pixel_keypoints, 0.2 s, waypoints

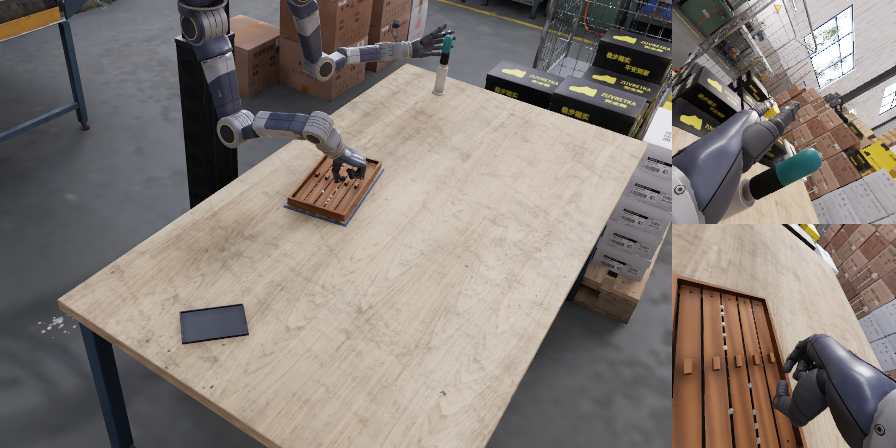R 33 -122 1846, -7 78 62, 88 -24 40, 4, tips 18 33 106, 18 61 108, 6 44 75, -10 40 66, -21 39 60. L 413 -660 2372, 85 25 -47, -53 50 -68, 48, tips 69 -88 87, 34 -144 96, 5 -157 97, -23 -148 94, -49 -124 82. Base. Camera 1115, 7 -78 -62

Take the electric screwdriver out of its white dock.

R514382500506438499515434501t500500500i500499500m500500500r500500500l500500501 L583229493608240491617230494i500498497m501500500r500500500l500500501 B500500500
